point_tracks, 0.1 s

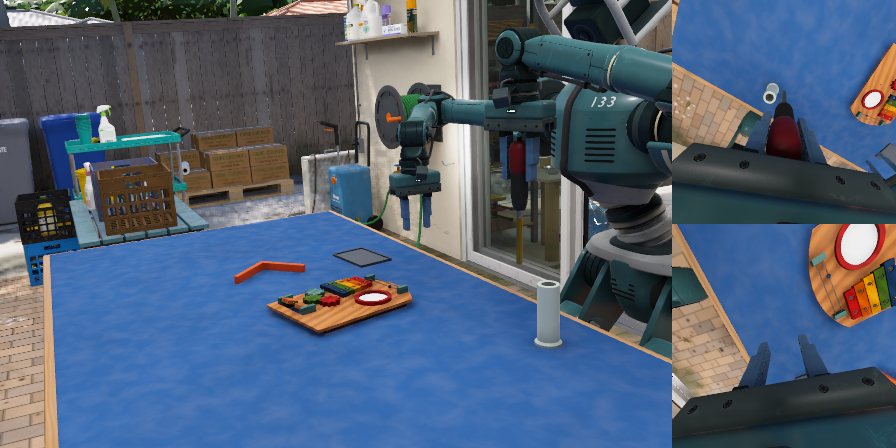R 188 -1 1584, 7 97 23, -95 14 -29, 40. L 313 -87 1156, 6 97 23, -68 -13 72, 34. Base. Camera 520, -7 -97 -23
0: (413.5, 171.8, 1.556)
1: (427.4, 220.9, 1.592)
2: (403.9, 224.4, 1.575)
10: (518.4, 100.7, 1.129)
11: (504.7, 170.8, 1.176)
12: (532.7, 173.1, 1.137)
base: (0.000, 0.000, 0.000)

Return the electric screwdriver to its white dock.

0: (413.6, 171.7, 1.556)
1: (427.4, 220.8, 1.592)
2: (403.9, 224.2, 1.575)
10: (540.5, 105.9, 1.128)
11: (535.1, 176.6, 1.163)
12: (545.9, 177.5, 1.149)
